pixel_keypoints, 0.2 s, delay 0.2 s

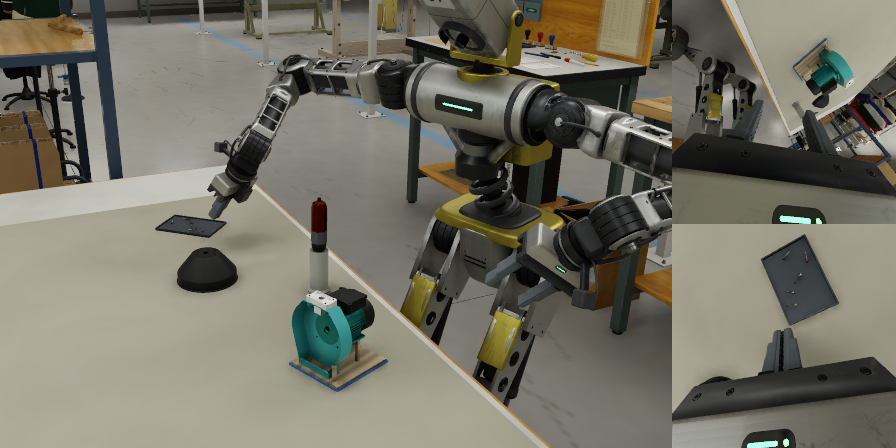R -284 -27 1779, -50 68 54, 50 -28 82, 2. L 266 99 1158, -54 48 69, -81 -52 -27, 56. Base. Camera 724, 1 -93 -38

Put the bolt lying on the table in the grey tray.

R397437540368482540375477542 L729541500 B500500500
